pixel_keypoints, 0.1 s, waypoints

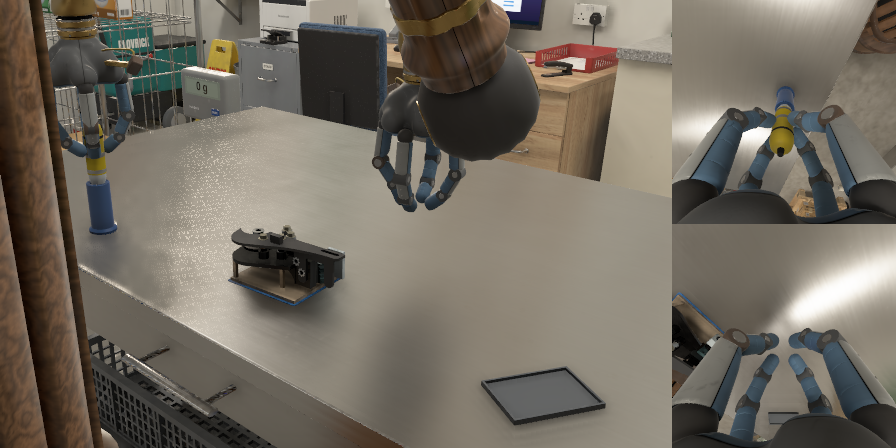R 127 -43 1127, -1 93 37, 88 18 -44, 28, tips 0 -24 179, 23 0 179, 0 23 179, -24 0 179. L -409 -133 1211, 0 92 40, 34 38 -86, 23, tips 0 21 178, 22 -7 178, -5 -22 178, -20 5 177. Base. Camera 488, 1 -93 -37

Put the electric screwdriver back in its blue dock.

R583346500566454499592461501t500500500i501500500m500500500r500500500 L249277500259386506258378495t501492496i486503493m502512494r510497495 B500500499
